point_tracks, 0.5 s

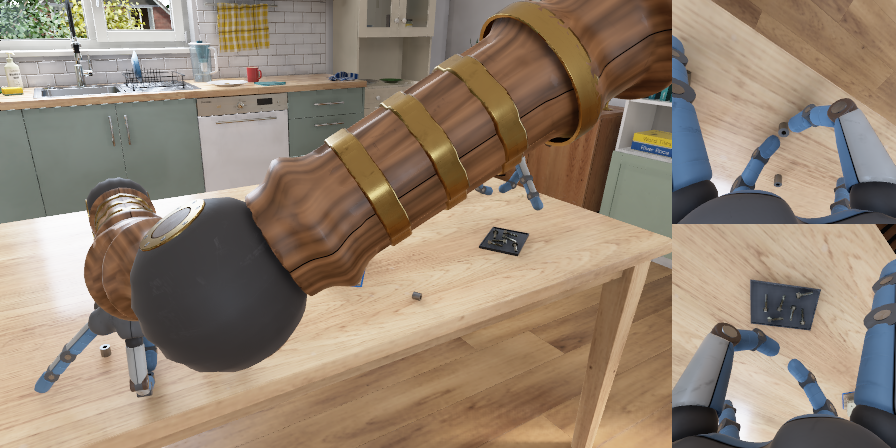R 403 -79 1239, 0 93 38, -93 14 -35, 24, tips 0 -22 163, 144 0 159, 0 22 163, -144 0 160. L -292 240 765, 0 93 38, 25 36 -90, 25, tips 0 22 163, 146 0 158, 0 -22 163, -146 0 158. Base. Camera 524, 0 -93 -38
0: (500.4, 145.1, 1.193)
1: (501.2, 190.8, 1.246)
2: (487.2, 192.9, 1.231)
3: (0.000, -0.022, 0.163)
4: (0.144, 0.000, 0.159)
5: (0.000, 0.022, 0.163)
6: (-0.144, 0.000, 0.160)
10: (136.6, 310.5, 0.720)
11: (146.9, 386.0, 0.745)
12: (149.4, 367.6, 0.785)
13: (0.000, 0.022, 0.163)
14: (0.146, 0.000, 0.158)
15: (0.000, -0.022, 0.163)
16: (-0.146, 0.000, 0.158)
base: (0.000, 0.000, 0.000)

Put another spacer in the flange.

0: (500.5, 145.1, 1.193)
1: (501.3, 190.9, 1.246)
2: (487.3, 192.9, 1.231)
3: (0.000, -0.021, 0.163)
4: (0.146, 0.000, 0.158)
6: (-0.146, 0.000, 0.157)
10: (137.8, 314.9, 0.723)
11: (148.1, 388.4, 0.752)
12: (150.2, 372.7, 0.785)
13: (0.000, 0.017, 0.163)
14: (0.145, 0.000, 0.158)
15: (0.000, -0.017, 0.163)
16: (-0.147, 0.000, 0.157)
